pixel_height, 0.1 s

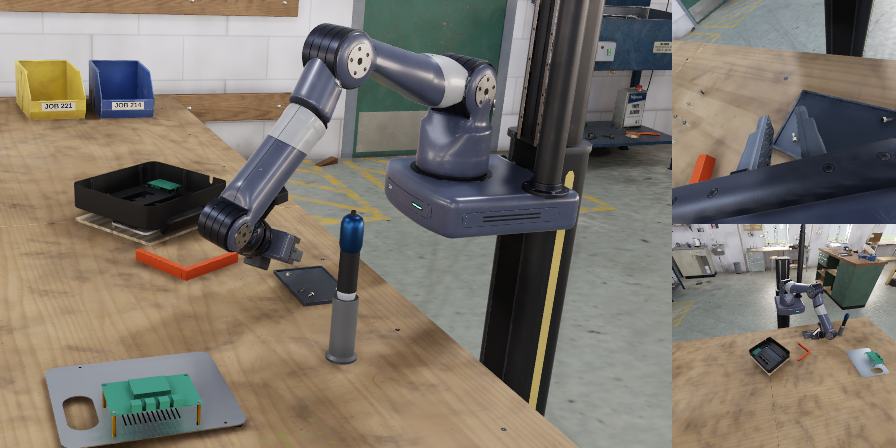R -39 616 1568, 42 48 77, 88 0 -48, 27. Base. Camera 664, 3 33 94, 100 -8 0

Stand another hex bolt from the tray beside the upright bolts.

R287260033500500499504 B500500500
